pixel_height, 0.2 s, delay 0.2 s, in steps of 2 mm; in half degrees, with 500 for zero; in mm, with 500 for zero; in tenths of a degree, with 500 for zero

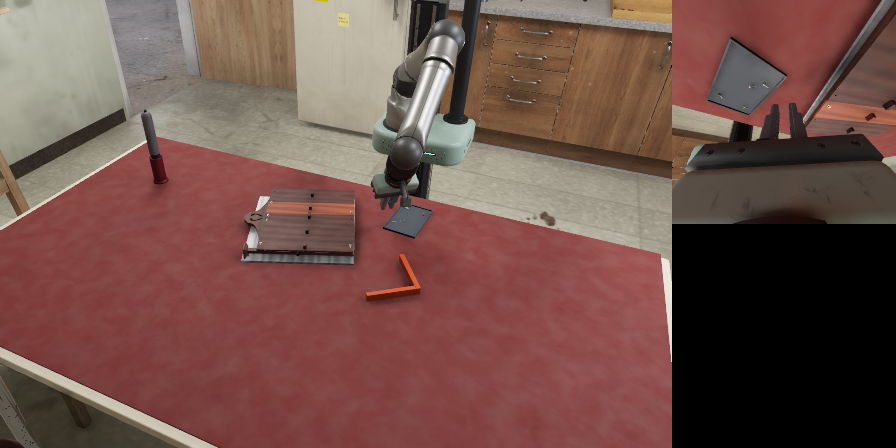R 142 777 1177, -11 91 40, -97 -1 -26, 13. Base. Camera 1616, 0 58 81, 100 0 0

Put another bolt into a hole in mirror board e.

R395199416523477509500 B500500500
